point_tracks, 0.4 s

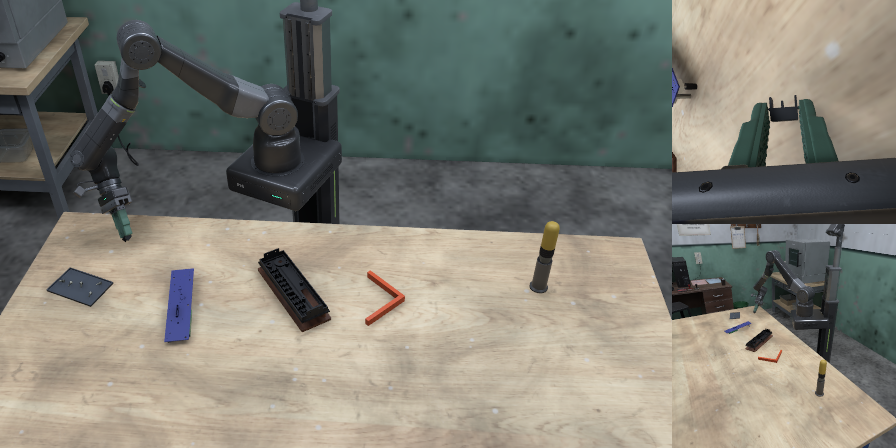R -600 24 2024, 33 95 0, -62 21 76, 24. Base. Camera 1344, -2 -77 -64
0: (110.6, 191.5, 2.024)
1: (127.3, 229.8, 2.008)
2: (121.3, 232.9, 2.041)
base: (0.000, 0.000, 0.000)

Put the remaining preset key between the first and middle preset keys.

0: (115.4, 190.9, 2.024)
1: (127.4, 231.4, 2.021)
2: (122.7, 232.6, 2.031)
